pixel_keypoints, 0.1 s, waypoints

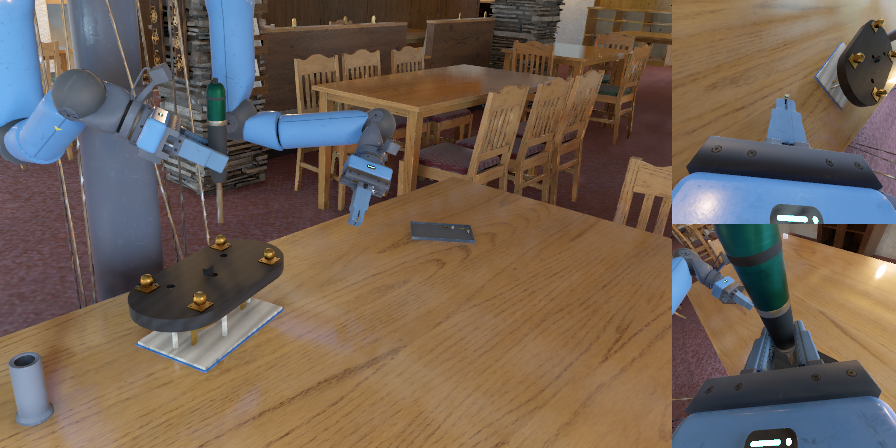R -189 -105 977, 86 38 34, 19 38 -91, 30. L 40 -12 1219, -23 89 -39, -93 -31 -18, 2. Base. Camera 573, 3 -92 -38

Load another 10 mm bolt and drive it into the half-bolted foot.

R306342469379392457379397485 L518420478497489469504493466 B500500500
